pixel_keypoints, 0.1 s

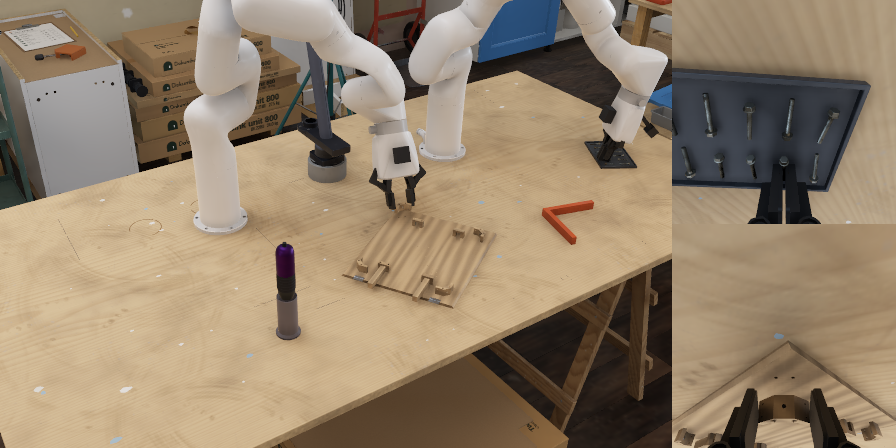R 150 -62 1819, 14 98 14, 95 -18 27, 39. L 713 -191 2062, -25 83 50, 10 54 -84, 2. Camera 983, 0 -84 -54

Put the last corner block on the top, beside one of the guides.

R556387503559465505568463499 L787330500768393502766389499
